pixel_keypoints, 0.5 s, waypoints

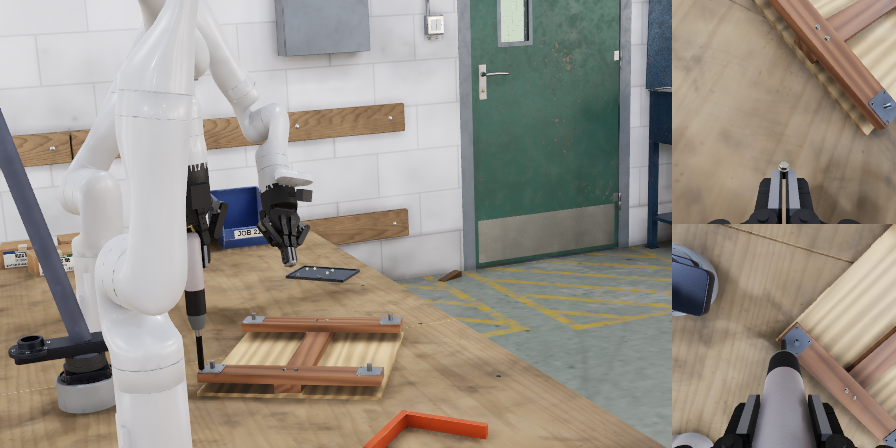R -229 48 1506, 5 98 21, 82 -16 54, 32. L -97 63 1961, 18 91 -36, -76 -10 -64, 2. Camera 584, -5 -98 -21

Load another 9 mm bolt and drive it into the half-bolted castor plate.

R349436500350548505361546494 L436485477443561472450562469
